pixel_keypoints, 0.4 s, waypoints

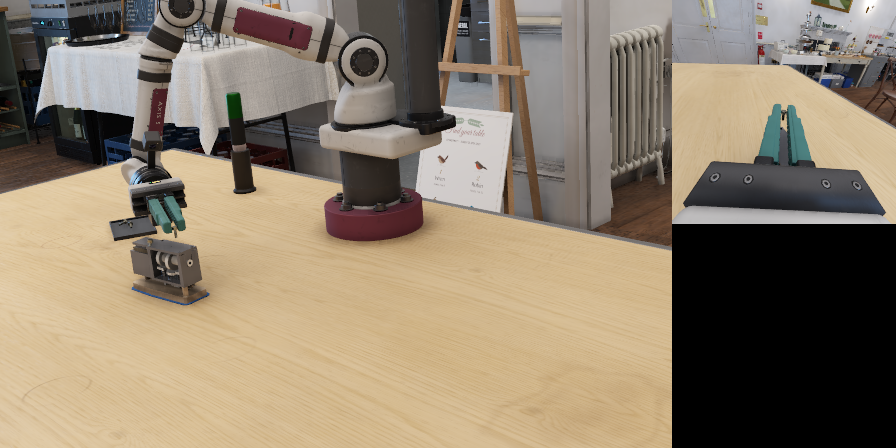R -234 0 1357, 35 36 -86, -93 19 -31, 8. Camera 505, -9 -95 -30

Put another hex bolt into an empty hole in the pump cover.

R324474502346514501333518503
